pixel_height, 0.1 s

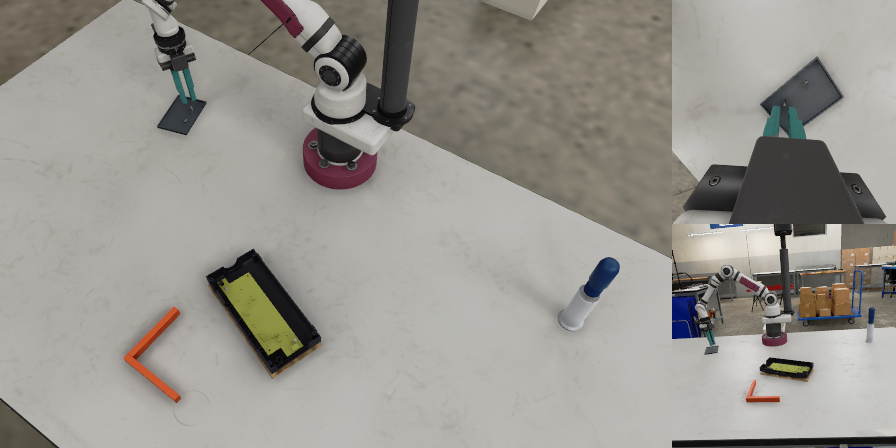R -361 1049 1092, 7 99 -13, -89 0 -46, 11. Camera 1086, 0 83 56, 100 0 0

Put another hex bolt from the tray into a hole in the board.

R187097031500501500499
